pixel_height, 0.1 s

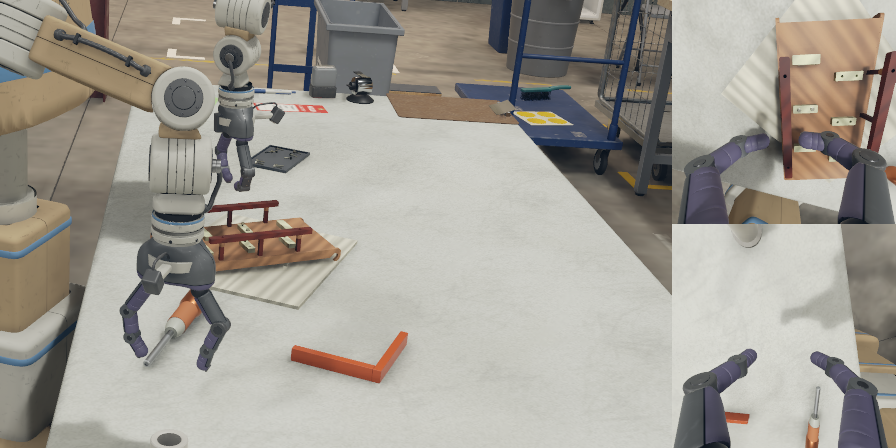R -135 628 1161, 0 100 0, -97 0 25, 62, tips 0 -40 146, 0 39 146. L -117 639 1790, 3 100 1, 47 0 -89, 30, tips 0 23 130, 0 -23 131. Base. Camera 739, 3 36 93, 100 -9 0

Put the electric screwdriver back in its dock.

R173342108500500500501t500500500i500500500 L242178109499500501501t500500500i500500500 B500500500
